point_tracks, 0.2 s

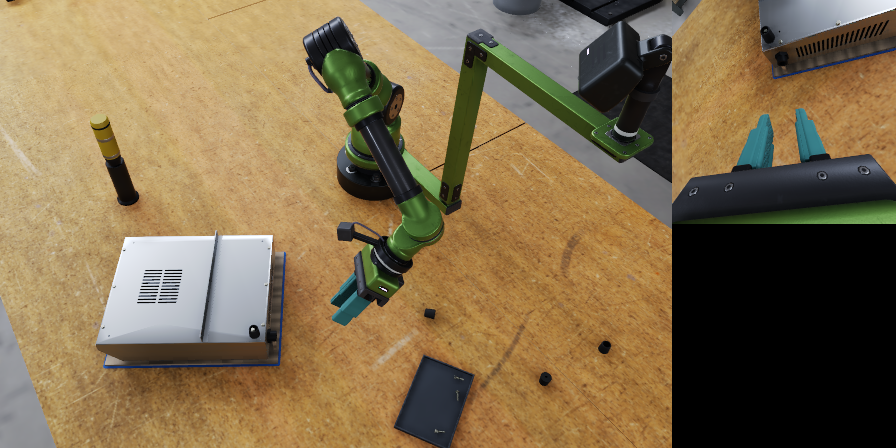R 10 146 1052, -58 67 46, -6 -60 80, 30. Camera 997, -1 -66 -75
0: (383.5, 263.1, 0.997)
1: (341.6, 318.4, 1.032)
2: (339.5, 297.8, 1.072)

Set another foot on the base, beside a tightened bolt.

0: (394.7, 258.5, 1.001)
1: (364.7, 316.6, 1.049)
2: (364.6, 296.4, 1.088)
